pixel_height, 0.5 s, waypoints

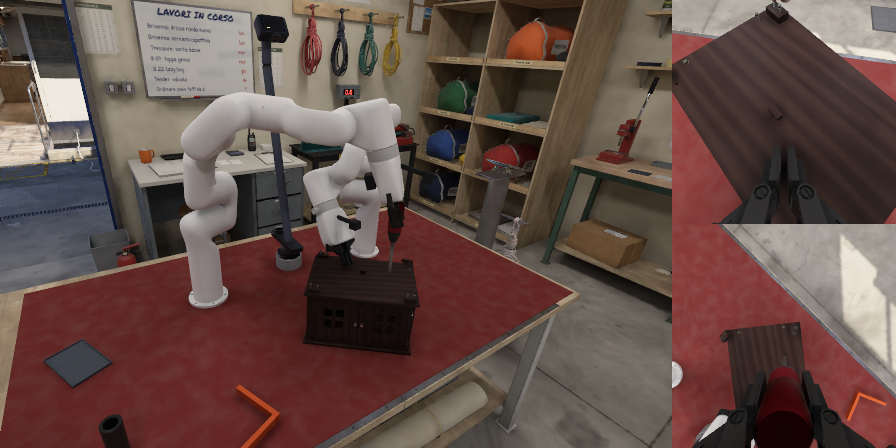R 170 357 834, 31 95 -6, -21 0 -98, 36. L 58 557 954, 40 81 -43, -73 0 -69, 7. Camera 762, 2 42 91, 100 -5 0

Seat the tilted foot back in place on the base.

R353218405500500500490 L349250228505511498502
